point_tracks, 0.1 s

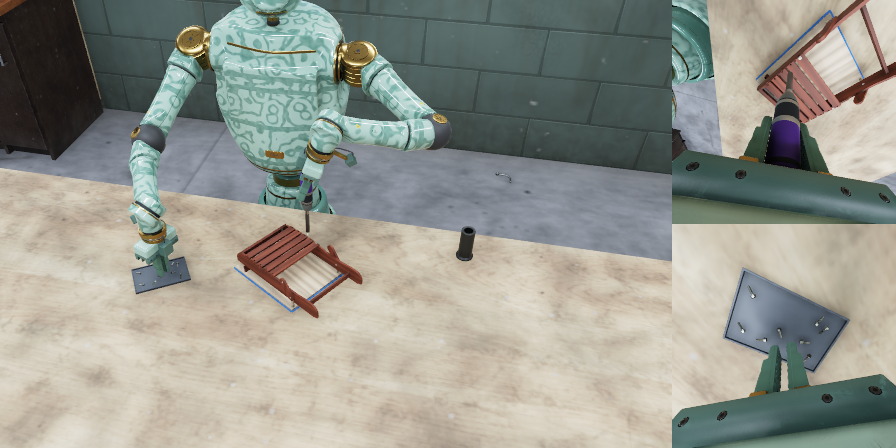R -468 123 1677, 0 76 65, 52 -56 65, 9. L -86 -85 1616, -34 69 64, -14 64 -76, 32. Base. Camera 1214, 0 -76 -65
0: (153.3, 235.3, 1.599)
1: (157.8, 271.8, 1.667)
2: (165.5, 265.2, 1.687)
10: (316.7, 155.3, 1.540)
11: (300.1, 196.3, 1.597)
12: (303.7, 184.4, 1.636)
base: (0.000, 0.000, 0.000)

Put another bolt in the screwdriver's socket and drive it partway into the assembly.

0: (153.4, 235.1, 1.599)
1: (157.9, 271.6, 1.667)
2: (165.6, 265.0, 1.687)
10: (318.3, 155.6, 1.541)
11: (302.8, 192.9, 1.610)
12: (304.2, 188.2, 1.625)
